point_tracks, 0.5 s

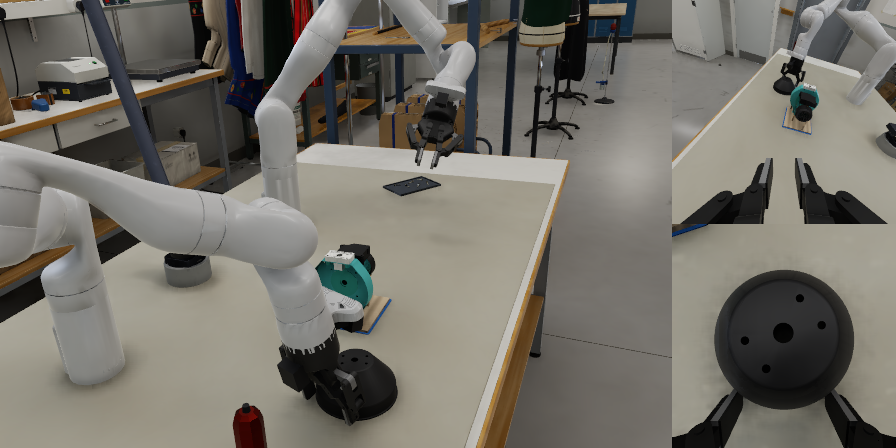R -11 266 866, 20 83 52, 73 24 -65, 81. L 204 -149 1287, -30 83 -48, -96 -25 16, 24. Camera 605, -6 -92 -39
0: (310.5, 343.0, 0.803)
1: (304.6, 386.7, 0.899)
2: (353.2, 416.0, 0.834)
10: (438.0, 116.0, 1.345)
11: (417.0, 153.6, 1.290)
12: (436.5, 158.1, 1.283)

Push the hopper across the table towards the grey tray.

0: (360.7, 319.4, 0.849)
1: (348.3, 363.8, 0.943)
2: (399.6, 388.1, 0.882)
10: (422.9, 131.9, 1.393)
11: (415.0, 181.4, 1.393)
12: (423.3, 182.0, 1.393)
